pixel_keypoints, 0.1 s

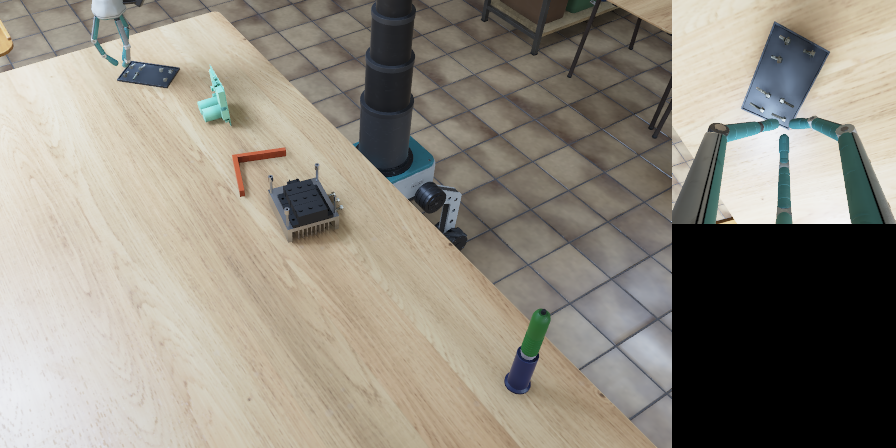R -586 -446 1927, -1 69 72, -30 69 -66, 17, tips 0 -15 200, 13 8 199, -12 8 199. Base. Camera 1141, 1 -69 -72

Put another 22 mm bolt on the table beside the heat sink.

R281199504295251505287264503t500499500i500500500m499500500
